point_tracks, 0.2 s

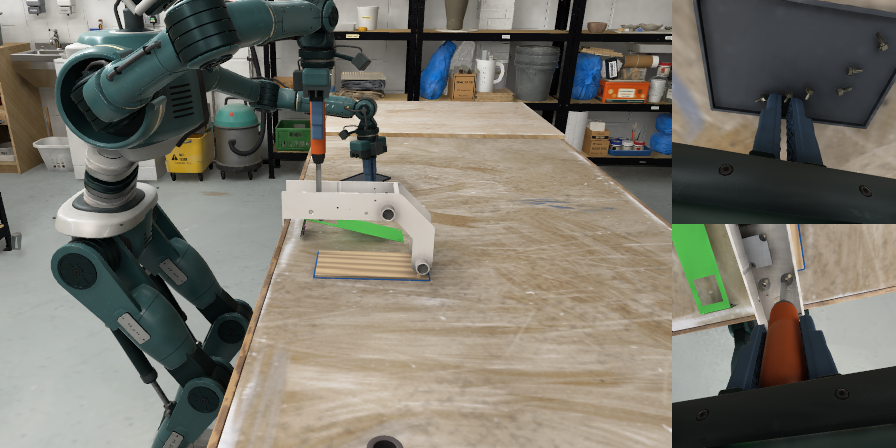R -34 -181 1101, 0 92 39, -4 39 -92, 29. L 104 -136 1715, 8 95 30, 74 -26 63, 7. Base. Camera 560, 0 -92 -39
0: (316.6, 65.8, 1.055)
1: (318.1, 126.6, 1.124)
2: (316.5, 132.6, 1.079)
10: (366.9, 138.1, 1.679)
11: (372.6, 176.8, 1.724)
12: (366.3, 178.7, 1.707)
base: (0.000, 0.000, 0.000)

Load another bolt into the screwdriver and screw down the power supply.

0: (315.4, 65.1, 1.055)
1: (317.1, 127.7, 1.111)
2: (316.3, 130.2, 1.093)
10: (366.8, 138.7, 1.680)
11: (372.8, 177.3, 1.725)
12: (366.1, 179.4, 1.707)
